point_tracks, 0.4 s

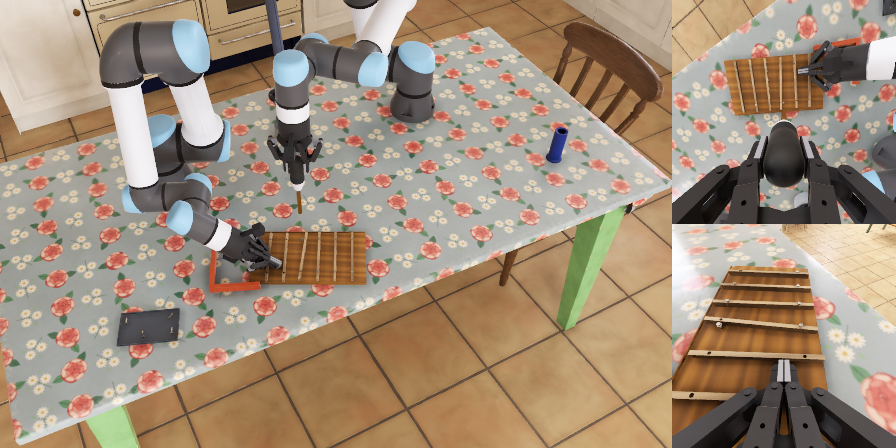R -170 100 1762, 78 43 46, 1 73 -69, 0. L -97 -145 1629, 0 71 71, -100 -6 7, 35. Camera 2151, -1 -68 -73
0: (232.5, 241.9, 1.707)
1: (271.2, 257.8, 1.769)
2: (270.8, 263.5, 1.756)
10: (292.9, 124.0, 1.544)
11: (284.2, 163.2, 1.630)
12: (306.6, 164.5, 1.627)

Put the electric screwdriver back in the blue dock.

0: (233.3, 242.6, 1.710)
1: (271.7, 258.6, 1.772)
2: (271.3, 264.3, 1.759)
10: (292.9, 123.7, 1.543)
11: (286.2, 163.1, 1.629)
12: (304.5, 164.1, 1.626)
